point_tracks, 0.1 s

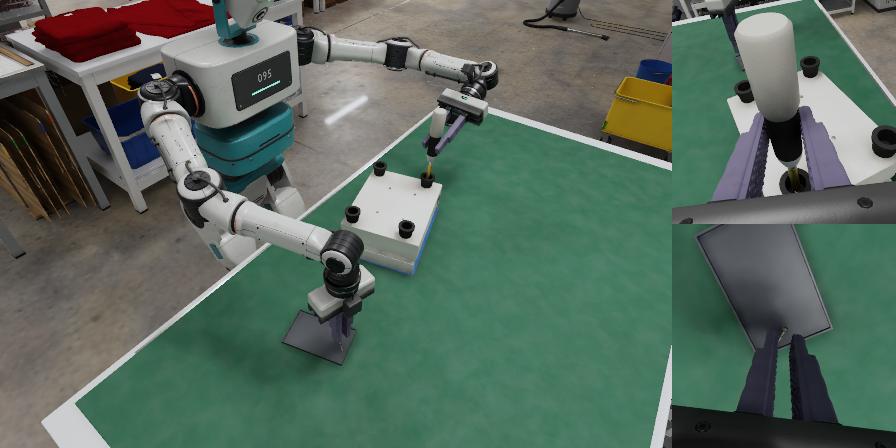R 11 236 891, 0 73 69, 81 -40 42, 12. L 259 -211 1100, -61 78 -16, -73 -47 50, 29. Base. Camera 840, 0 -73 -68
0: (340.7, 298.8, 0.809)
1: (333.9, 335.8, 0.884)
2: (345.9, 328.3, 0.898)
10: (457.0, 111.5, 1.119)
11: (424.0, 140.9, 1.113)
12: (439.5, 147.8, 1.088)
base: (0.000, 0.000, 0.000)

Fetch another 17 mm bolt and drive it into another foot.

0: (340.8, 298.9, 0.808)
1: (334.0, 335.8, 0.884)
2: (346.0, 328.3, 0.898)
10: (457.0, 111.9, 1.119)
11: (428.4, 143.3, 1.106)
12: (434.7, 146.1, 1.096)
